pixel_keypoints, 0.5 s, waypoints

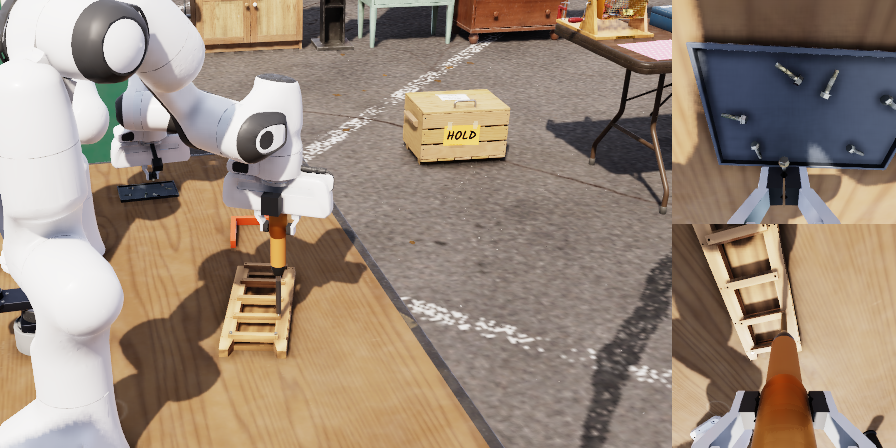R -107 4 1641, -2 90 44, 97 12 -19, 34. L -482 -130 2338, -3 89 45, -94 13 -33, 2. Camera 940, 2 -90 -43

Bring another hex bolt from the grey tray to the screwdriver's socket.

R438405511434496505445497509 L316358499316423499321422498
